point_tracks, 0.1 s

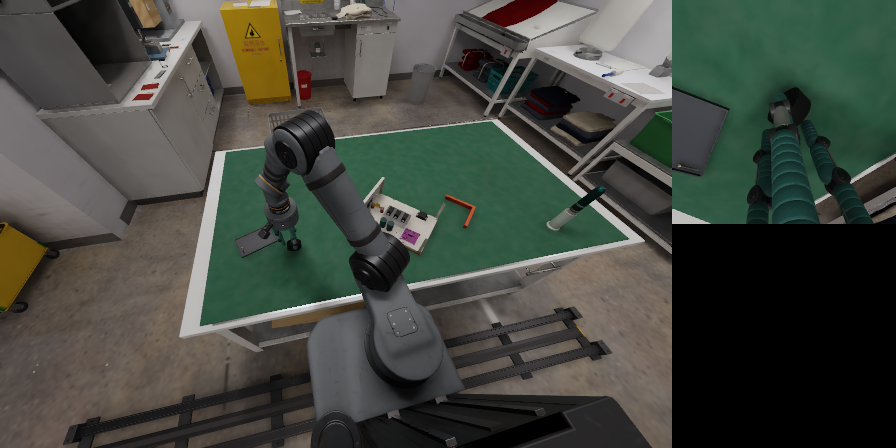R -171 66 845, 0 60 80, 98 -16 12, 41. Base. Camera 773, 0 -60 -80
0: (283.7, 221.1, 0.749)
1: (281.5, 241.8, 0.841)
2: (297.7, 239.0, 0.849)
base: (0.000, 0.000, 0.000)

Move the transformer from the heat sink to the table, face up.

0: (283.7, 221.1, 0.749)
1: (281.1, 241.9, 0.841)
2: (298.1, 238.9, 0.849)
